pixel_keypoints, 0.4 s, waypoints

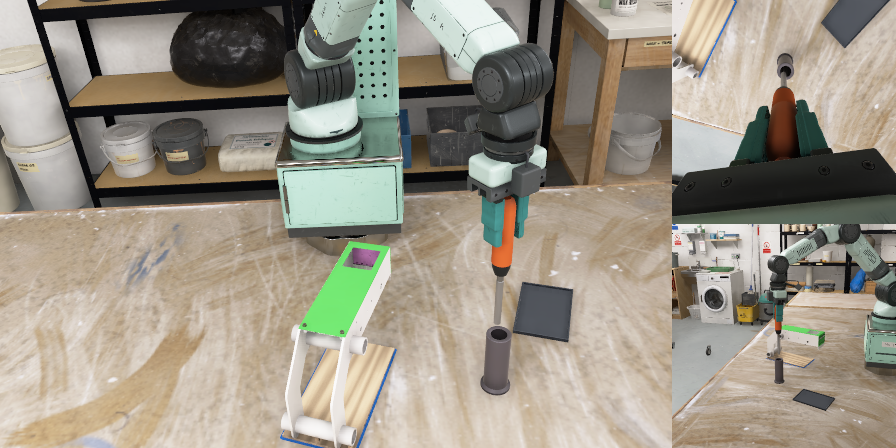R 236 10 907, 9 85 52, 87 -32 37, 29. Camera 1579, -8 -84 -54

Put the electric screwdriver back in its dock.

R673404507663521513674514501
